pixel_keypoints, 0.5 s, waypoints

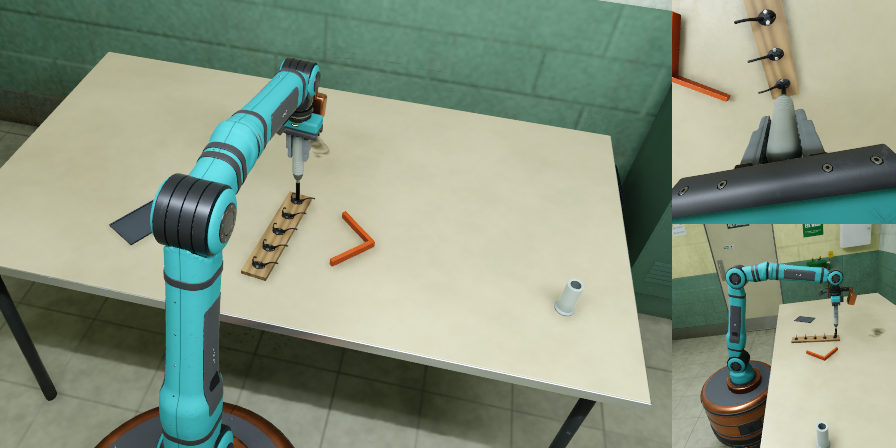R -96 -179 1630, -5 70 71, -94 -27 20, 30. Base. Camera 1199, 5 -71 -71

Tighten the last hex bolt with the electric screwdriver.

R462340503466400505458397502
